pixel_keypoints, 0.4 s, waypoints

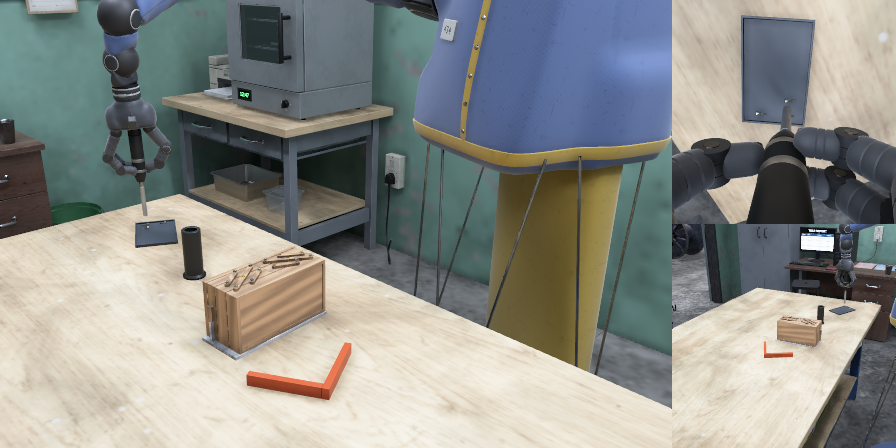R -466 -124 1530, 2 90 44, -96 14 -24, 16, tips 0 -24 159, 15 16 158, -15 13 160. Base. Camera 593, 0 -93 -37

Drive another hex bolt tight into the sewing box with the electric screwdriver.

R297353503310425501301426503t500512495i500489494m500491495 B500500500
